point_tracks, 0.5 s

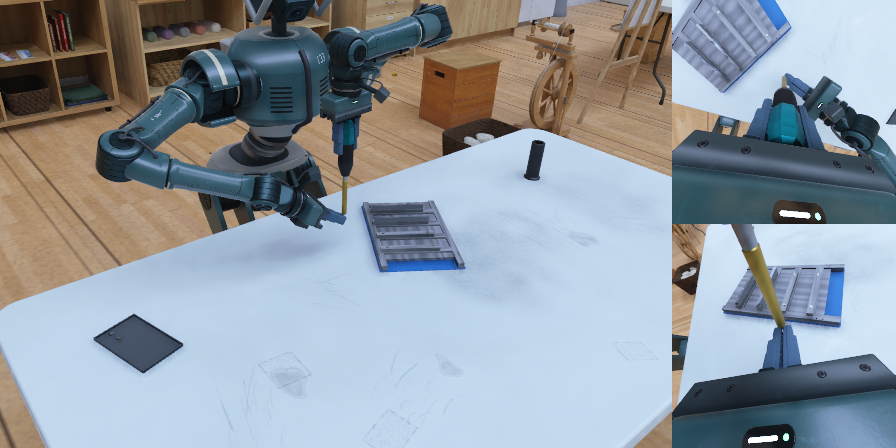R 7 -13 1446, 75 25 61, 47 44 -76, 2. L 20 -170 1365, -2 87 50, -72 34 -61, 33. Base. Camera 1575, 3 -86 -50
0: (297.5, 203.2, 1.372)
1: (336.0, 215.2, 1.454)
2: (340.4, 219.3, 1.438)
10: (345.8, 91.9, 1.305)
11: (335.6, 148.4, 1.348)
12: (352.9, 142.0, 1.381)
base: (0.000, 0.000, 0.000)

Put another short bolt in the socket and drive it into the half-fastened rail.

0: (297.6, 202.6, 1.372)
1: (336.3, 214.6, 1.453)
2: (340.4, 218.4, 1.438)
10: (344.9, 92.1, 1.305)
11: (341.7, 146.9, 1.357)
12: (345.4, 143.6, 1.373)
